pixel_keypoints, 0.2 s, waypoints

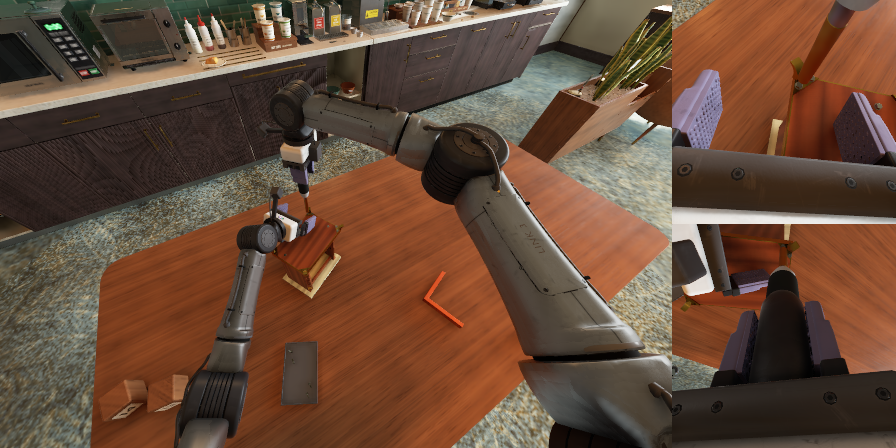R -84 -132 589, -1 59 81, 28 -77 57, 34. L -119 -25 703, 44 -36 83, 87 39 -29, 94. Base. Head -27 54. Camera 766, 0 -59 -81

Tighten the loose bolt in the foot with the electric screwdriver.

R460360498465426515467419482 L435509501476497501446476501 B500500500 E500500
